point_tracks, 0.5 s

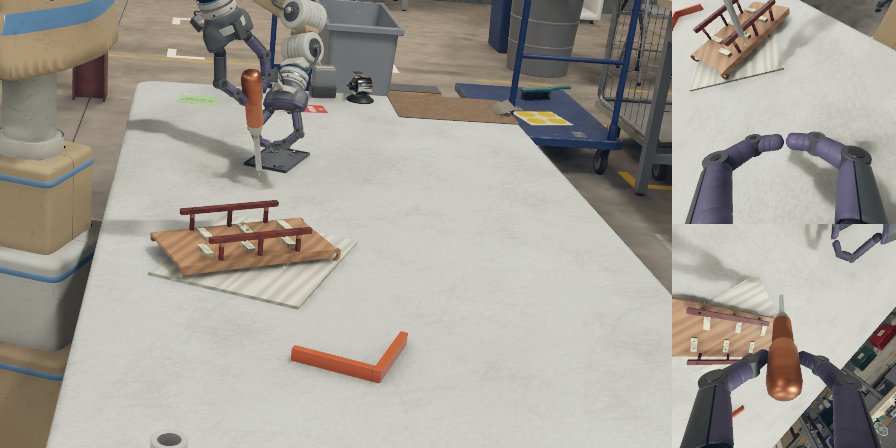R -142 -226 1867, 32 80 50, 69 -56 46, 29, tips 0 -24 145, 0 22 146. L -129 -146 2171, -26 89 -37, -91 -10 40, 2, tips 0 10 128, 0 -8 128. Base. Camera 739, 9 -93 -36
0: (225.3, 25.9, 1.806)
1: (240.7, 96.6, 1.855)
2: (261.5, 82.1, 1.878)
3: (0.000, -0.024, 0.145)
4: (0.000, 0.022, 0.146)
10: (286.1, 96.7, 2.214)
11: (264.6, 148.3, 2.175)
12: (274.3, 149.0, 2.166)
13: (0.000, 0.010, 0.128)
14: (0.000, -0.008, 0.128)
base: (0.000, 0.000, 0.000)

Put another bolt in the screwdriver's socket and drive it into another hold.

0: (223.9, 23.6, 1.747)
1: (248.9, 96.0, 1.777)
2: (258.6, 87.5, 1.803)
3: (0.000, 0.000, 0.135)
4: (0.000, -0.011, 0.130)
10: (291.6, 85.8, 2.264)
11: (276.7, 142.8, 2.270)
12: (283.2, 142.8, 2.246)
13: (0.000, 0.013, 0.130)
14: (0.000, -0.012, 0.131)
